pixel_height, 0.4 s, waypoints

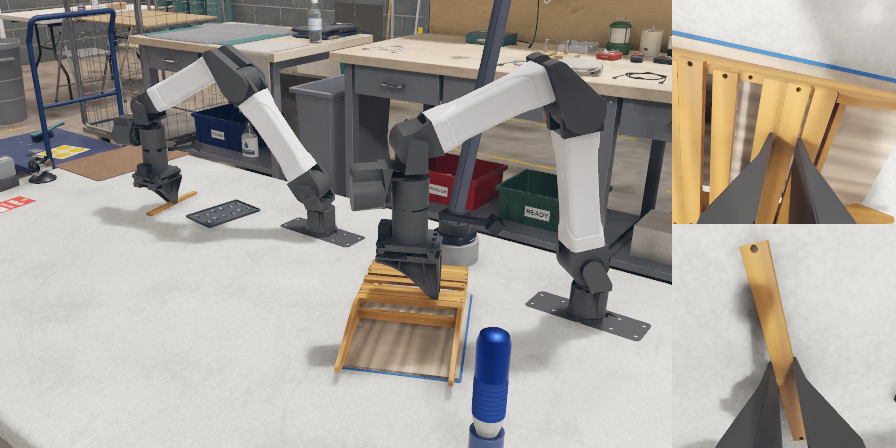R -414 603 1638, -1 100 1, 88 1 -47, 15. L 152 541 1023, 0 100 1, -23 1 -97, 19. Camera 618, -1 38 92, 100 2 0

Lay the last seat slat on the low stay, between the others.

R171198015500500500490 L434283088499499505500
